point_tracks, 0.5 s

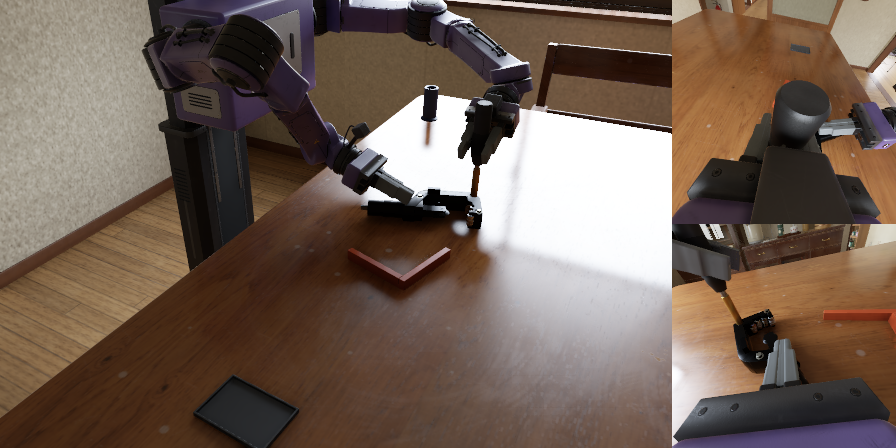R 138 -57 1121, 83 52 -20, -47 47 -75, 0. L 262 -136 1076, -47 77 -43, -85 -26 46, 36. Camera 600, -1 -85 -53
0: (354.2, 164.0, 1.145)
1: (406.8, 192.2, 1.129)
2: (403.0, 196.5, 1.114)
10: (495.2, 108.4, 1.128)
11: (459.1, 148.6, 1.089)
12: (487.4, 154.6, 1.064)

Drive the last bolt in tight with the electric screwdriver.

0: (354.6, 167.0, 1.146)
1: (406.4, 196.6, 1.132)
2: (402.6, 200.9, 1.117)
10: (497.6, 100.1, 1.113)
11: (463.2, 140.8, 1.072)
12: (486.9, 145.8, 1.050)
